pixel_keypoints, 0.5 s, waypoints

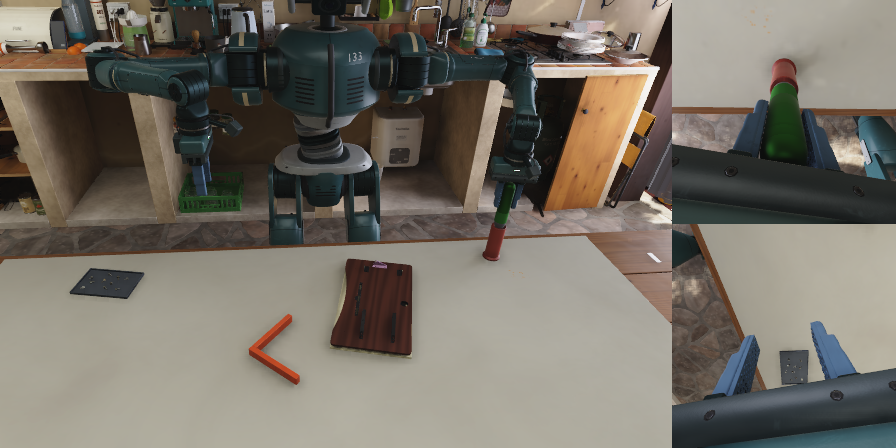R -290 -90 997, -2 83 55, 9 55 -83, 54. L 447 -57 1200, -2 83 55, -99 -8 8, 33. Base. Camera 1543, 2 -83 -55

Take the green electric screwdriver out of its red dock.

R360360500 L683373472667437472675439475 B500500500
